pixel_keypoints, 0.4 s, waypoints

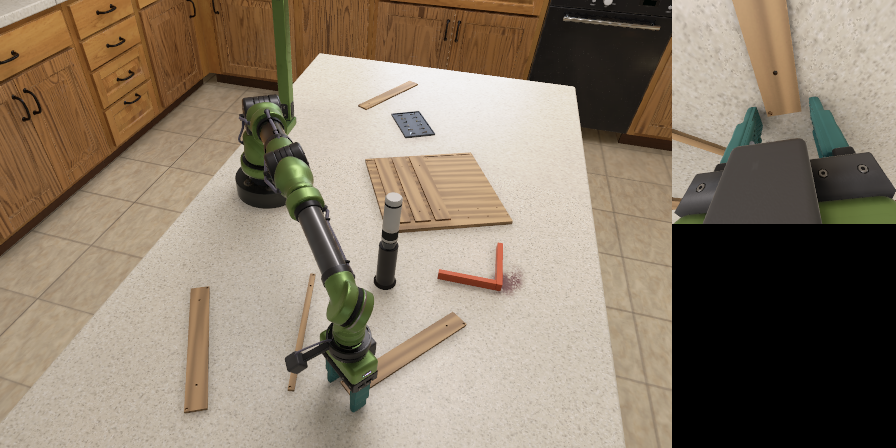R 18 282 833, -1 75 66, 57 54 -62, 56. Camera 772, 1 -75 -66

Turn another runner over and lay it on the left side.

R511681500503730486516755514
